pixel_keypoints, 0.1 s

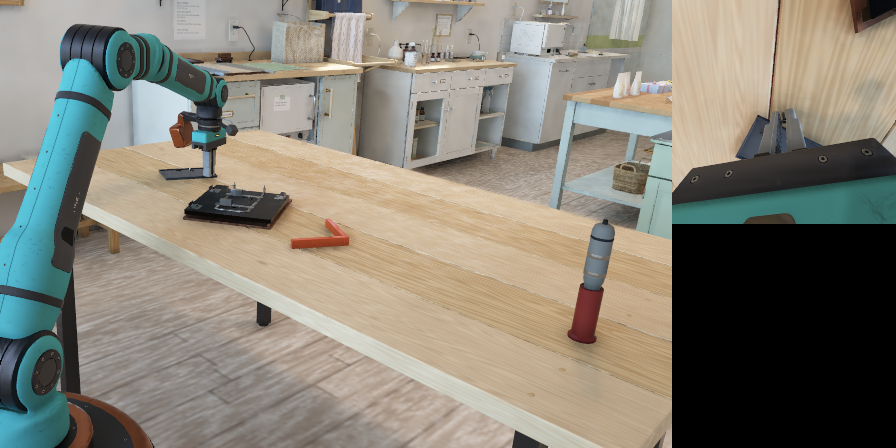R -359 -148 1939, -7 94 32, -36 28 -89, 8. Base. Camera 1297, 7 -94 -32

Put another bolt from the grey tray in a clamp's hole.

R360349504362410502359412505 B500500500
